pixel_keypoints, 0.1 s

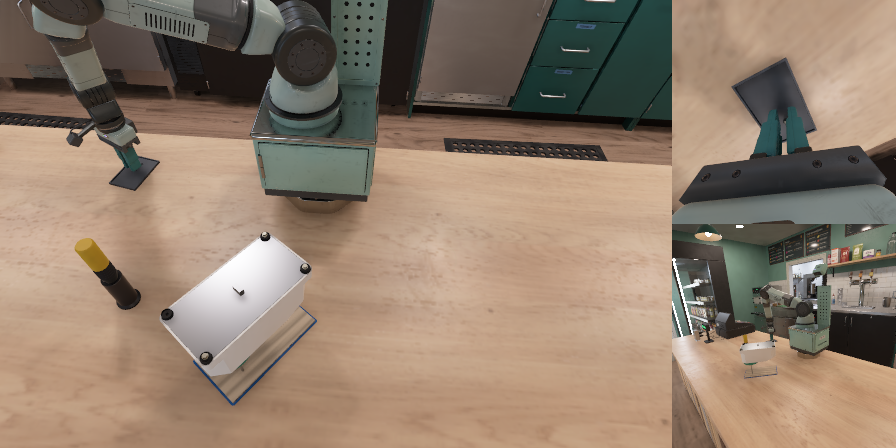R -539 -160 1057, -1 63 78, -84 -42 33, 13. Camera 756, 1 -63 -78

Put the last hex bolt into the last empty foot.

R278355505302414504293407504
